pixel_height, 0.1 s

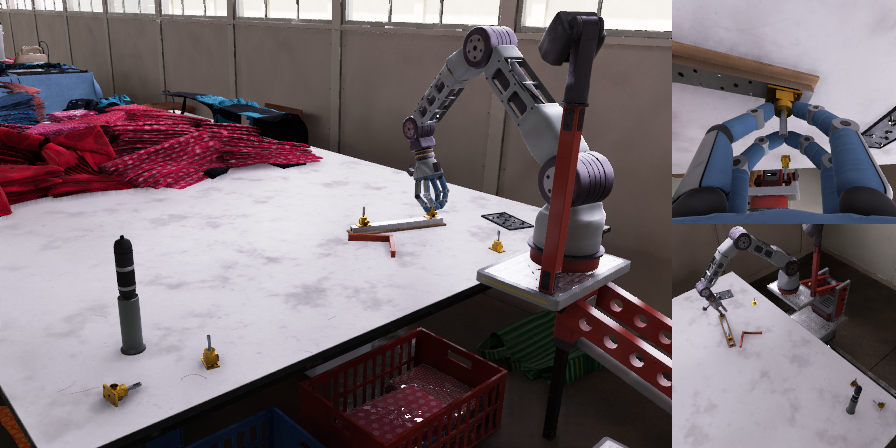R 320 571 1830, 22 93 -29, 80 0 60, 16, tips 18 -17 146, 18 15 147, -18 7 143, -18 -7 143. Base. Camera 635, 1 33 94, 100 -2 0

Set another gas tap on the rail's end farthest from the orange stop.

R434206062500500500485t500509497i498486495m500498499r500502499 B500500500
